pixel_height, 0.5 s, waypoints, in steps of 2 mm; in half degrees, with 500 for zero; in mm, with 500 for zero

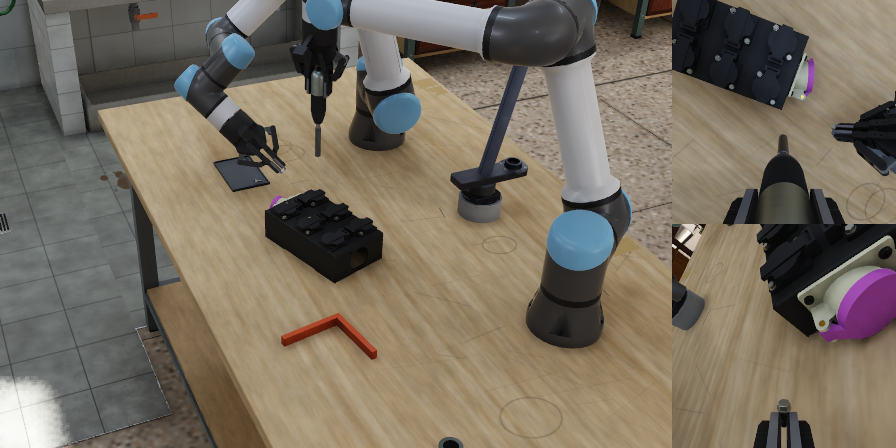R -121 1101 1910, 73 62 -28, -68 60 -43, 3. L -22 869 1856, -1 100 -2, -89 0 45, 34. Camera 1946, 1 55 83, 100 -2 0

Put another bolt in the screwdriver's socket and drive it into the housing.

R288163427438474489501 L317083539500500500491
